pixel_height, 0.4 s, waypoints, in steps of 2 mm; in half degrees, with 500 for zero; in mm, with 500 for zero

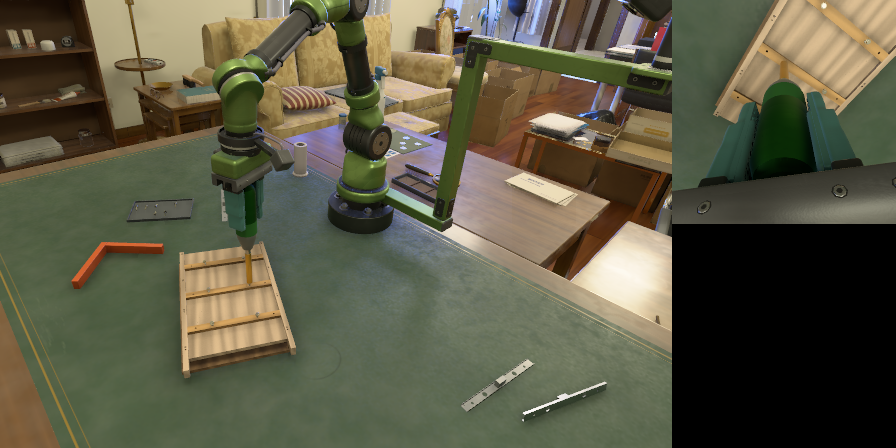R -134 382 622, -1 100 0, -45 0 -89, 38. Camera 1331, 3 53 85, 100 -5 0

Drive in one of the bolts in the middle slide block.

R246218471500500499462
